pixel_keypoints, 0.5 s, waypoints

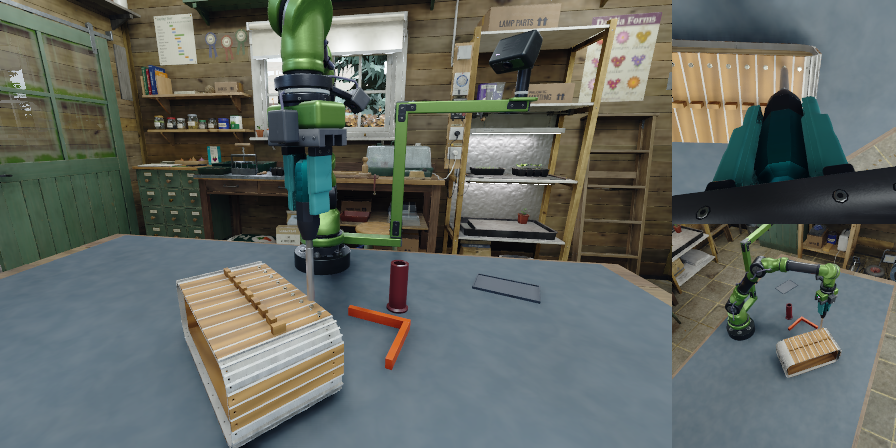R -37 -29 414, 2 96 28, 75 17 -64, 31. Camera 366, 0 -97 -26

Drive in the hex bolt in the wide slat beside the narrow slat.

R468332504466472481477475528
